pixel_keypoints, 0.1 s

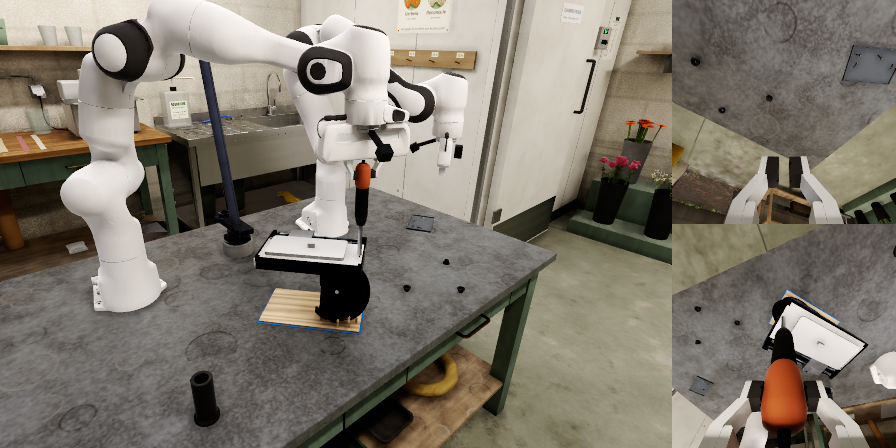R 59 -111 868, -1 92 40, -94 13 -33, 34. L 333 -169 1255, -2 91 41, 25 -39 89, 9. Camera 649, 2 -91 -41

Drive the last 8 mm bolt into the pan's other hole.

R528339500535422498516424502 L609361500604416503604421497
